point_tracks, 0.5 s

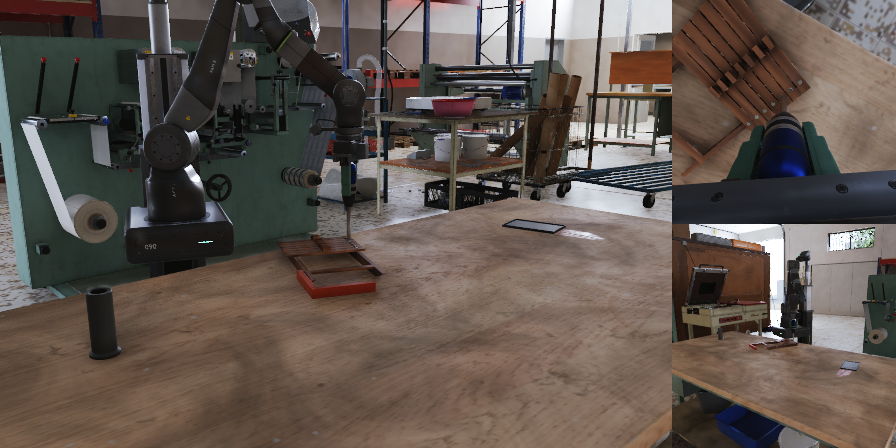R 33 -85 1525, 1 97 23, 32 -22 92, 36. Base. Camera 420, -1 -97 -23
0: (348.1, 138.9, 1.497)
1: (344.9, 190.3, 1.499)
2: (351.7, 186.4, 1.550)
base: (0.000, 0.000, 0.000)

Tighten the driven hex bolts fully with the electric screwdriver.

0: (347.7, 142.1, 1.498)
1: (344.9, 193.0, 1.504)
2: (350.5, 189.8, 1.547)
